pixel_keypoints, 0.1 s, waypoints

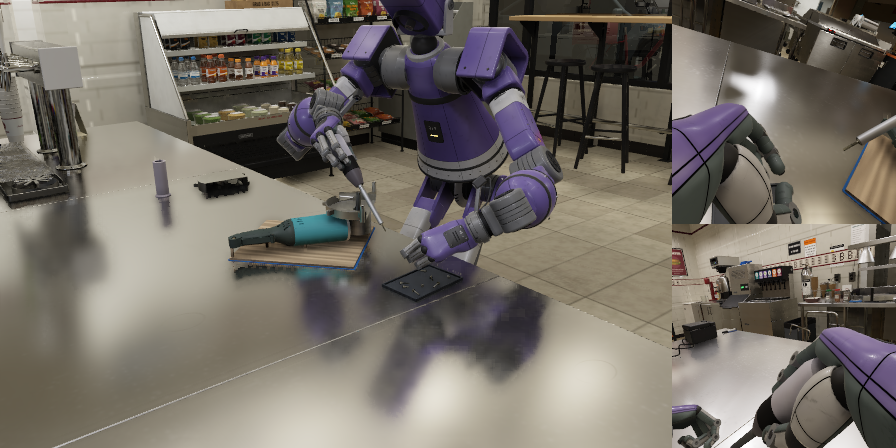R 26 -130 1336, 47 83 -29, -52 0 -85, 29, tips 16 24 124, 24 67 126, 6 69 124, -10 43 56. L 154 61 1273, -49 38 78, 76 -25 60, 3, tips 18 -34 105, 18 -60 106, 6 -43 73, -10 -40 65. Base. Camera 572, -2 -94 -34

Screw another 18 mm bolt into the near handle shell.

R457326495482400506475399514t503530490i498484495m500488495r500501500 L614501505587543503578549500t499501501i499499501m500500501r500500501 B500500500
